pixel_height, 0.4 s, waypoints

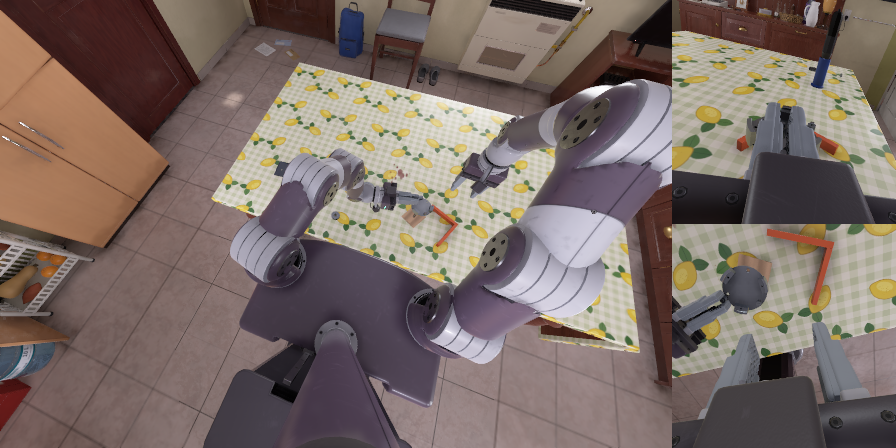R 389 592 351, 1 100 1, 91 0 -42, 50. L 294 746 398, 99 -2 -15, -15 0 -99, 9. Base. Camera 884, 0 93 37, 100 0 0

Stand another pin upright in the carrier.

R463188292500500500500 L413199132500499500491 B500500500
